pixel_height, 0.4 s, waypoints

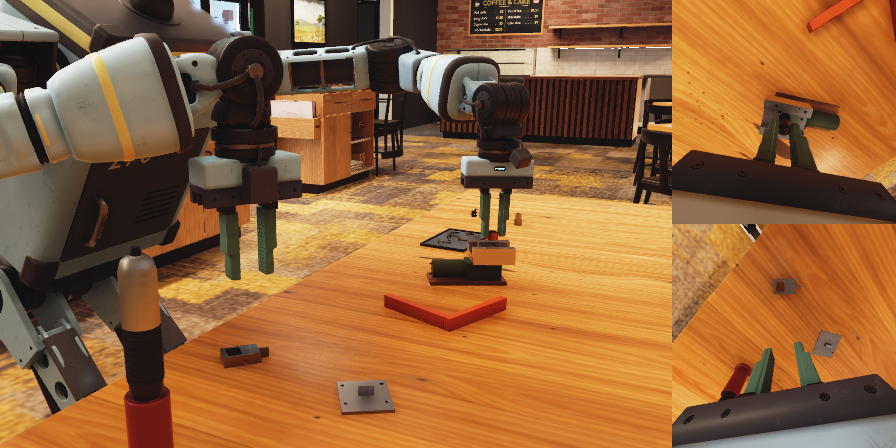R -96 217 699, 0 100 0, 85 0 53, 29. L 265 277 1093, -1 100 0, -100 -1 3, 17. Base. Camera 369, 0 24 97, 100 1 0

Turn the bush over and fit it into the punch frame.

R249264153 L492235079517500499483 B500500500
